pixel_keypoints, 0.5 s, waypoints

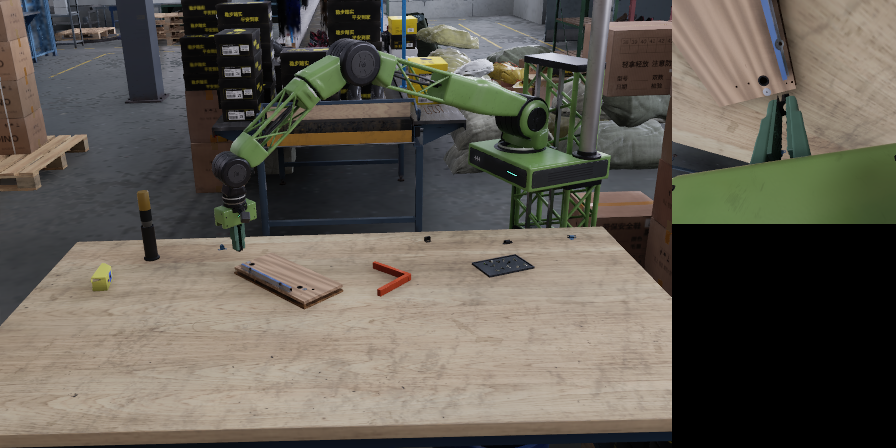R -277 75 1954, 4 93 37, -73 28 -62, 8. Base. Camera 845, -3 -93 -37

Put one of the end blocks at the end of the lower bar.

R399479500406535499400539501 B509496502
